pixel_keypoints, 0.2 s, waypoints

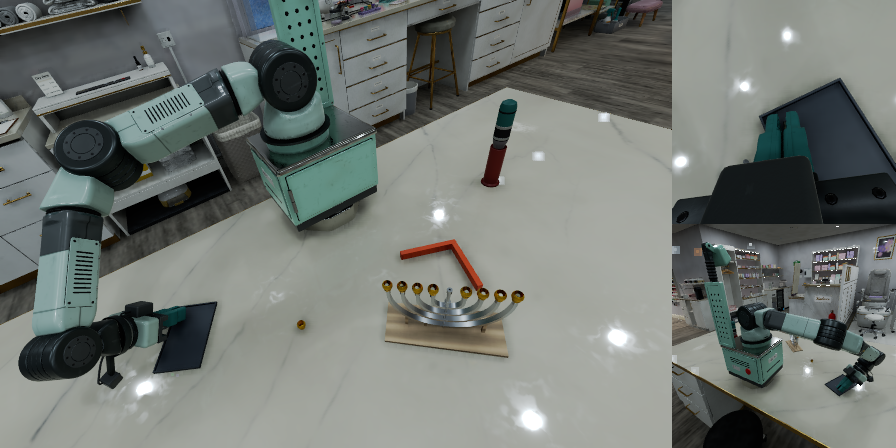R -352 199 671, 27 2 96, 96 5 -27, 6. Camera 1330, -15 -72 -68

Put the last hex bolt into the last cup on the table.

R290654487337628488345630490
